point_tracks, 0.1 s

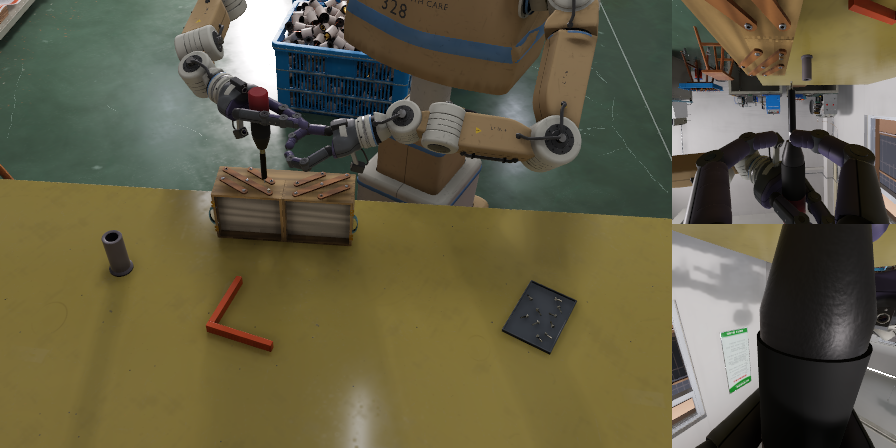R -89 -165 1142, 71 50 -50, 70 -49 51, 0, tips 0 23 143, 0 30 158. L -97 -138 1264, -96 20 21, 0 71 -70, 12, tips 0 14 130, 0 -14 130. Base. Camera 1781, 1 -71 -70
0: (238.5, 98.7, 1.201)
1: (278.7, 129.6, 1.136)
2: (287.4, 124.8, 1.147)
3: (0.000, 0.023, 0.143)
4: (0.000, 0.030, 0.158)
10: (344.3, 136.0, 1.238)
11: (283.2, 155.9, 1.252)
12: (284.2, 145.3, 1.275)
13: (0.000, 0.014, 0.130)
14: (0.000, -0.014, 0.130)
base: (0.000, 0.000, 0.000)

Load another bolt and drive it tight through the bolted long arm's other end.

0: (225.5, 92.2, 1.222)
1: (264.6, 122.4, 1.159)
2: (273.2, 117.7, 1.169)
3: (0.003, 0.060, 0.104)
4: (-0.003, -0.031, 0.136)
10: (328.4, 117.8, 1.260)
11: (271.2, 143.8, 1.277)
12: (271.6, 133.8, 1.300)
14: (0.000, -0.013, 0.130)
